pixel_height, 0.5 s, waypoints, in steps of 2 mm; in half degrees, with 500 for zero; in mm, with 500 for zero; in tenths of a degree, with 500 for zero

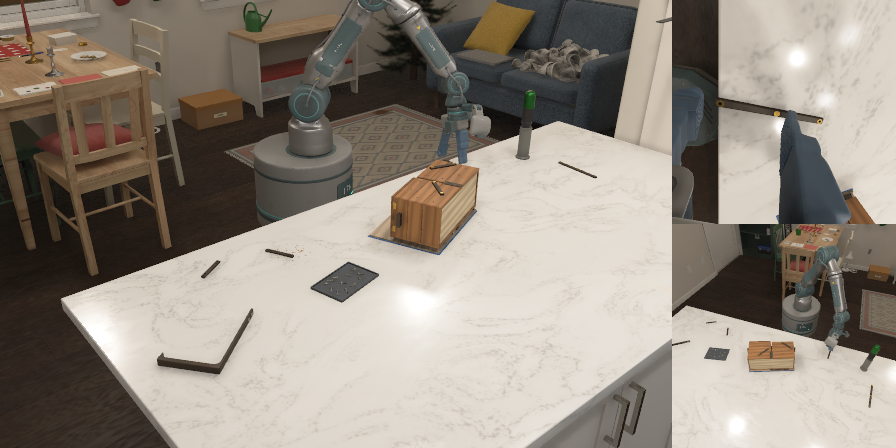R 400 883 2100, 13 97 -19, 54 -23 -81, 85. Base. Camera 1674, -1 47 88, 100 1 0

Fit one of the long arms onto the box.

R460163388
